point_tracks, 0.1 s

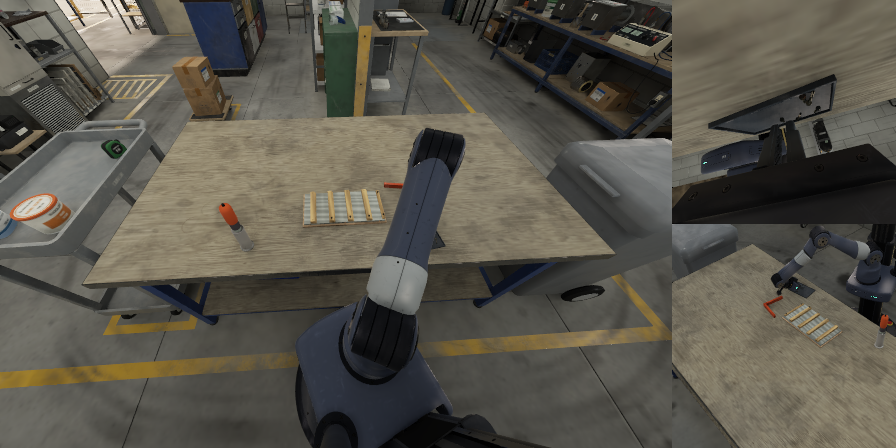R 310 34 800, 5 100 5, 100 -5 4, 9. Base. Camera 688, 0 -60 -80
0: (420.7, 198.9, 0.794)
1: (417.7, 232.8, 0.799)
2: (425.8, 232.3, 0.800)
base: (0.000, 0.000, 0.000)

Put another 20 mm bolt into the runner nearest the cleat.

0: (420.3, 202.3, 0.793)
1: (417.6, 236.2, 0.798)
2: (425.7, 235.7, 0.800)
